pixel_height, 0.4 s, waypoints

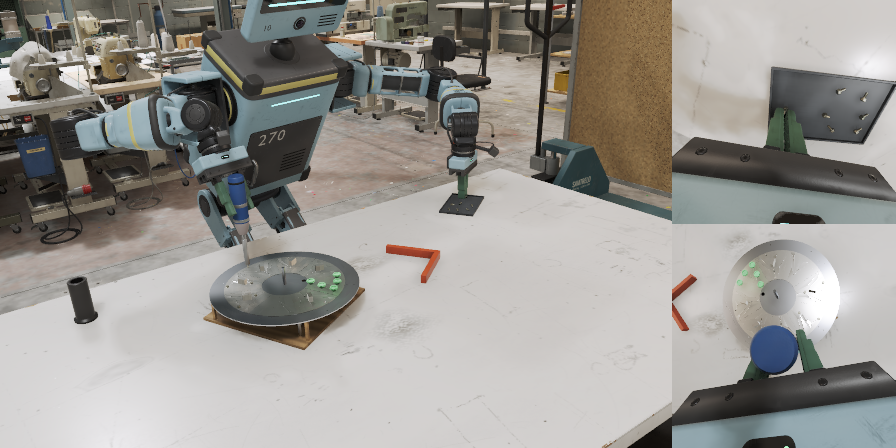R -229 451 1175, 34 87 -37, -74 0 -67, 34. L 337 630 1655, 0 100 0, -52 0 -86, 3. Base. Camera 645, -2 39 92, 100 6 0

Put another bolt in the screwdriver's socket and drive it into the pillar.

R240206196500499500466 L463193015500500500503 B501500500
